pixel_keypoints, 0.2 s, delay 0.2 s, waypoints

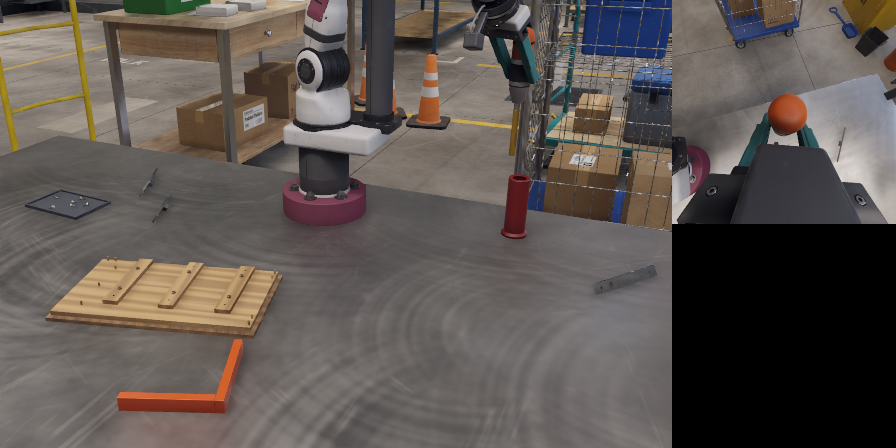R 313 -256 1176, 43 55 72, 69 31 -65, 34. Camera 1318, -1 -91 -41

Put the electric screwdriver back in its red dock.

R674213512686288503696290522
